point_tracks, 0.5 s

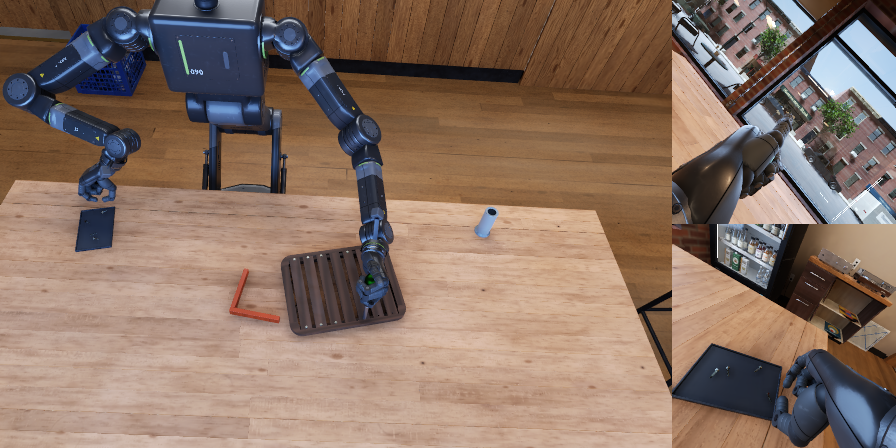R -692 -65 1367, -5 76 65, -100 -3 -5, 4, tips 17 33 107, 18 61 108, 6 43 74, -10 40 66, -22 40 59. L 34 159 1033, -73 46 -50, -68 -50 53, 0, tips 65 -95 79, 21 -35 68, 5 -31 65, -11 -27 60, -28 -39 73. Base. Camera 1881, 6 -61 -79
0: (88.5, 166.9, 1.289)
1: (104.5, 201.0, 1.368)
2: (96.3, 200.8, 1.367)
3: (0.017, 0.033, 0.107)
4: (0.018, 0.061, 0.108)
5: (0.006, 0.043, 0.074)
6: (-0.010, 0.040, 0.066)
7: (-0.022, 0.040, 0.059)
10: (386.5, 266.8, 1.094)
11: (347.1, 291.7, 1.039)
12: (353.4, 297.0, 1.028)
13: (0.065, -0.095, 0.079)
14: (0.021, -0.035, 0.068)
15: (0.005, -0.031, 0.065)
16: (-0.011, -0.027, 0.060)
17: (-0.028, -0.039, 0.073)
base: (0.000, 0.000, 0.000)

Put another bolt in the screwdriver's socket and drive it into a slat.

0: (88.7, 167.3, 1.289)
1: (104.7, 201.4, 1.367)
2: (96.4, 201.1, 1.366)
3: (0.017, 0.033, 0.106)
4: (0.018, 0.061, 0.107)
7: (-0.021, 0.039, 0.058)
10: (392.5, 264.7, 1.111)
11: (355.3, 286.1, 1.046)
12: (361.8, 291.3, 1.036)
13: (0.064, -0.095, 0.079)
14: (0.022, -0.037, 0.063)
15: (0.005, -0.035, 0.059)
16: (-0.012, -0.030, 0.055)
17: (-0.028, -0.039, 0.070)
